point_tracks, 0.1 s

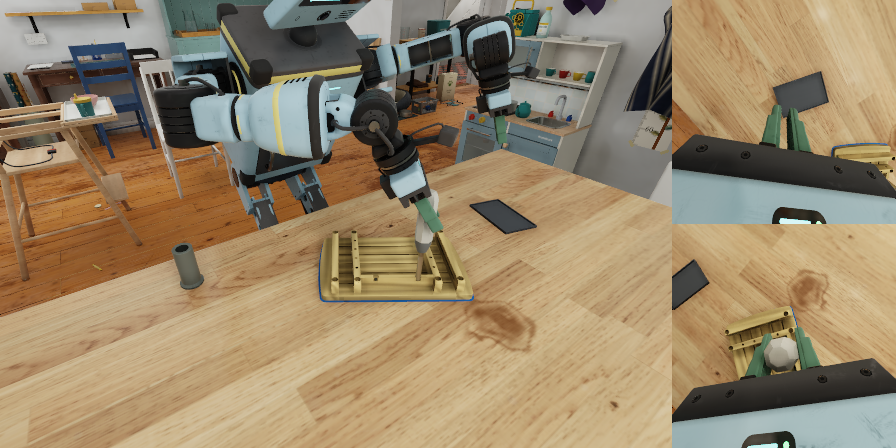R 171 -10 618, 54 73 42, -9 54 -84, 30. L 421 -221 895, 33 83 45, -23 53 -82, 10. Base. Camera 506, -1 -84 -55
0: (400.6, 162.7, 0.568)
1: (430.2, 210.1, 0.639)
2: (434.4, 225.3, 0.597)
10: (494.6, 89.0, 0.841)
11: (501.3, 138.3, 0.883)
12: (499.5, 134.4, 0.907)
base: (0.000, 0.000, 0.000)

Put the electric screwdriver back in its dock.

0: (401.0, 164.8, 0.569)
1: (431.2, 216.3, 0.628)
2: (432.8, 222.4, 0.612)
10: (494.7, 89.1, 0.841)
11: (501.4, 138.4, 0.883)
12: (499.6, 134.5, 0.907)
